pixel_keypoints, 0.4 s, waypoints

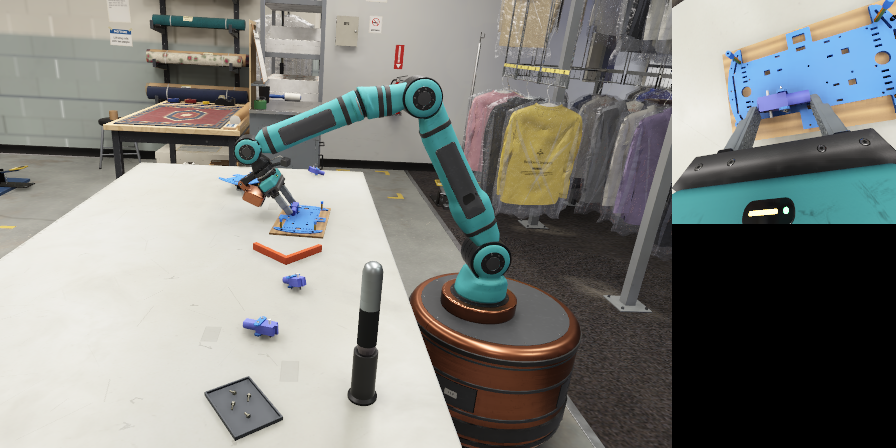R -147 -57 1597, 55 77 31, -7 41 -91, 70. Base. Camera 534, 5 -94 -34

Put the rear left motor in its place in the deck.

R432428507456468500452478504 B500500500
